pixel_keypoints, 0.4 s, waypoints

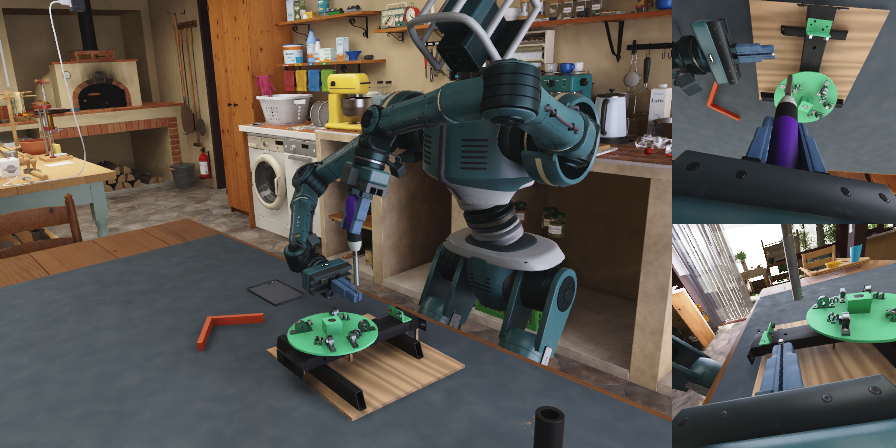R 40 155 1229, 63 37 -68, -77 22 -60, 2. L 30 3 1125, -27 96 11, 43 23 -87, 29. Base. Camera 584, -5 -96 -28

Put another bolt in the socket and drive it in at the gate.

R484570500520603499515606502 L532418538516502553513499530 B500500500
